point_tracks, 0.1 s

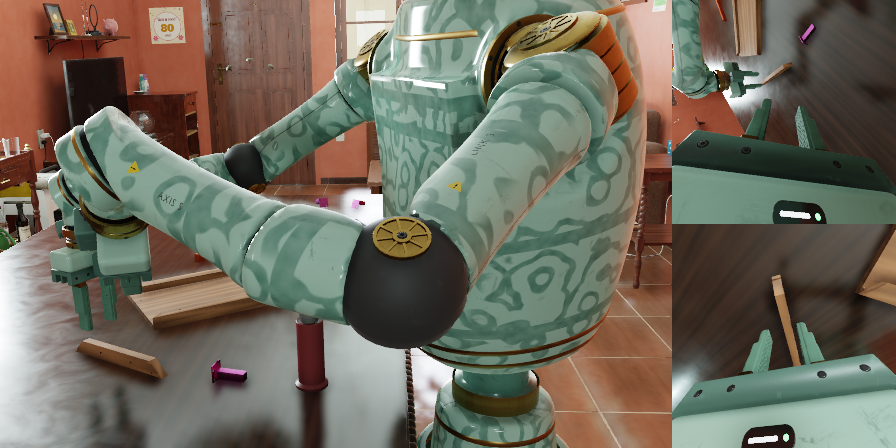R -376 148 1089, 4 97 25, 53 -23 82, 36. L -232 50 780, -17 51 84, 21 85 -48, 35. Base. Camera 483, -3 -97 -26
0: (87.7, 243.4, 1.059)
1: (82.6, 322.5, 1.066)
2: (111.4, 310.4, 1.111)
10: (119.5, 211.5, 0.679)
11: (131.5, 289.2, 0.767)
12: (128.1, 246.0, 0.793)
base: (0.000, 0.000, 0.000)

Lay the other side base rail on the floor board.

0: (89.8, 254.6, 1.066)
1: (86.0, 332.5, 1.075)
2: (111.9, 321.2, 1.116)
10: (119.5, 211.4, 0.679)
11: (131.5, 289.2, 0.767)
12: (128.1, 246.0, 0.793)
